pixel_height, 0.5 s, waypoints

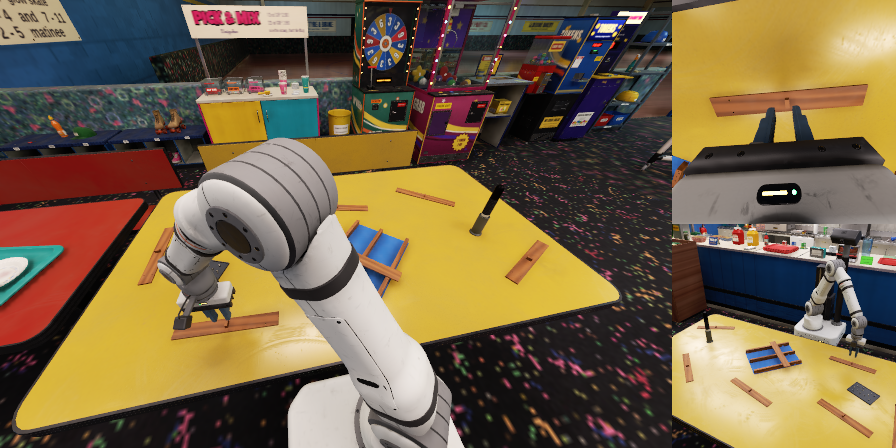R -312 586 294, 0 100 0, -99 0 -15, 24. Base. Head -11 41. Camera 660, 0 66 75, 100 0 0

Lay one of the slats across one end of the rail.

R225322019500500500500
